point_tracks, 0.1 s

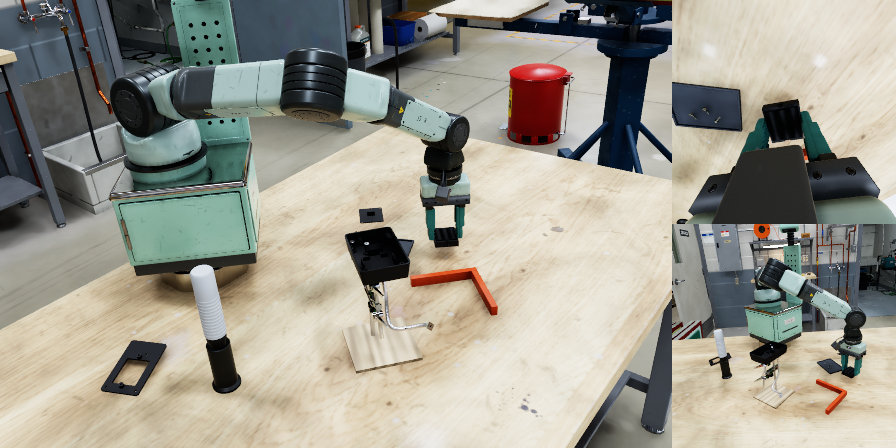R 228 15 1317, 9 87 49, 100 -8 -5, 47. Camera 727, -9 -87 -49
0: (443.7, 178.5, 1.258)
1: (427.8, 231.5, 1.318)
2: (460.0, 229.1, 1.315)

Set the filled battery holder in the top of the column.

0: (443.2, 172.2, 1.235)
1: (428.2, 225.3, 1.299)
2: (457.9, 225.2, 1.289)
